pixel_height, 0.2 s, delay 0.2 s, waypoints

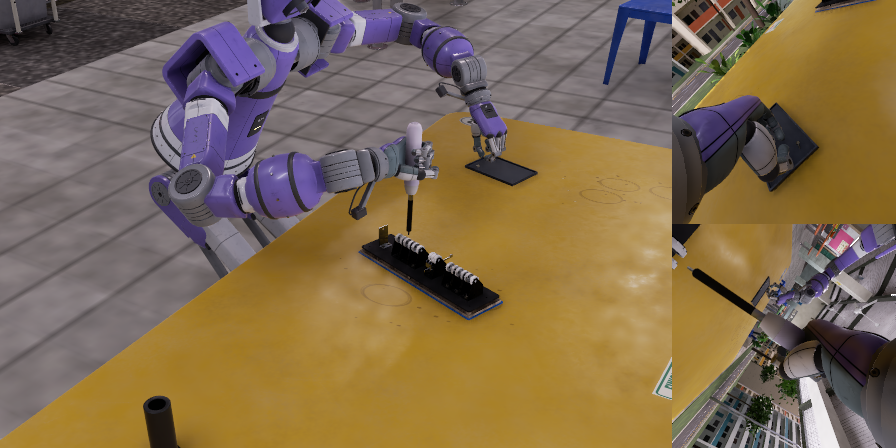R 186 696 1506, 100 7 -5, 5 5 100, 0, tips 35 64 102, 20 40 65, 5 39 65, -10 37 58. L 337 887 1937, 0 100 0, -46 0 89, 1, tips 17 -35 106, 18 -60 108, 6 -43 74, -10 -40 66. Base. Camera 905, -2 48 88, 100 3 0

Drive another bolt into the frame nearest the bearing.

R444175184500500500500t500501500i501507494m500508495r499507494 L484159019500500500499t500500500i500500500m500500500r500500500 B500500500
